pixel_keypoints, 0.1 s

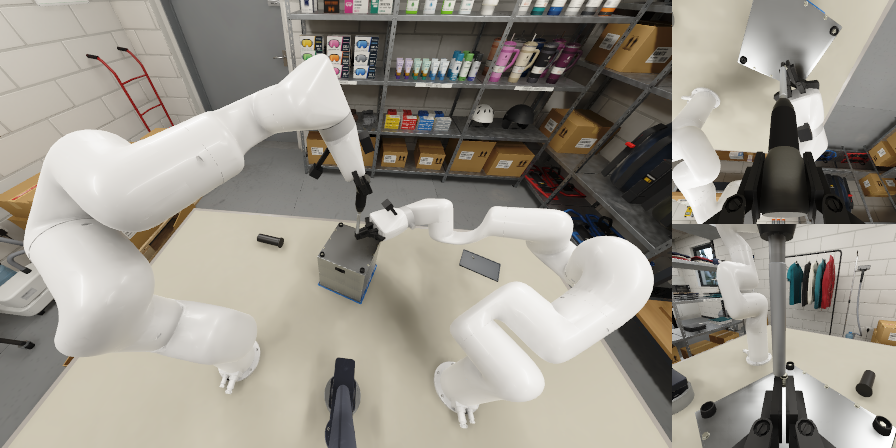R 87 30 737, -92 32 -24, -40 -67 63, 3. L 69 -107 574, 42 61 67, -3 -73 68, 34. Camera 1568, 0 -68 -73

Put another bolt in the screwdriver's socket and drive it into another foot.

R556495499528517495523506503 L507372493525425486527439502
